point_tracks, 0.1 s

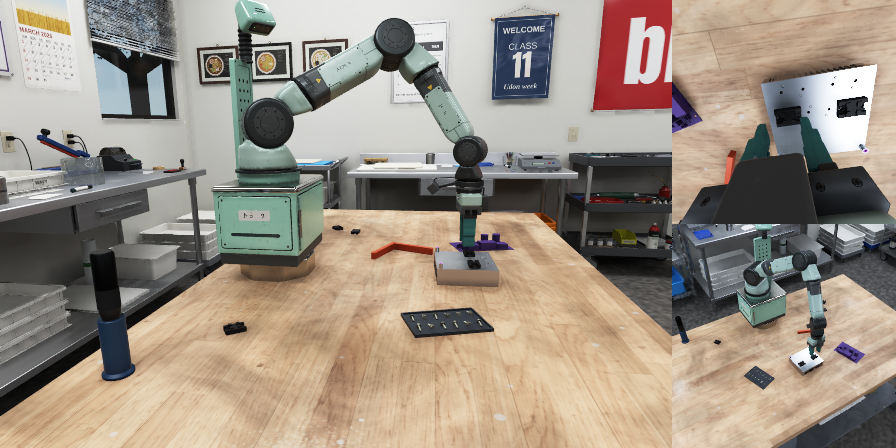R 335 39 1133, 3 97 22, -14 22 -97, 43. Camera 372, -2 -98 -22
0: (467.8, 191.8, 1.107)
1: (464.1, 235.2, 1.164)
2: (467.8, 241.5, 1.103)

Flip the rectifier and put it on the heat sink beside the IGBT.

0: (458.3, 186.8, 1.133)
1: (454.0, 229.5, 1.190)
2: (459.4, 235.3, 1.129)
